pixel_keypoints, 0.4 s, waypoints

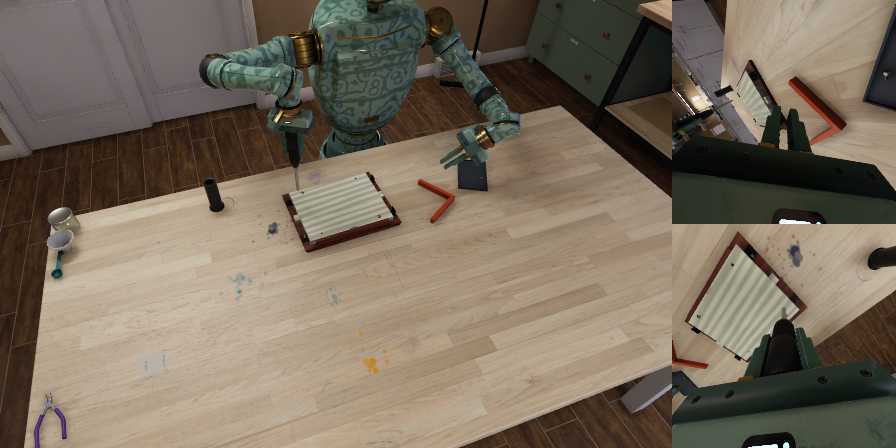R -120 -212 1268, 2 67 74, -98 -14 15, 33. L 348 -193 1421, -76 48 43, 59 79 16, 11. Base. Camera 1030, -1 -67 -74

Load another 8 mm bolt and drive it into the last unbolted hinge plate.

R444347514452400515445398511 L645374496615415499611403509 B500500500
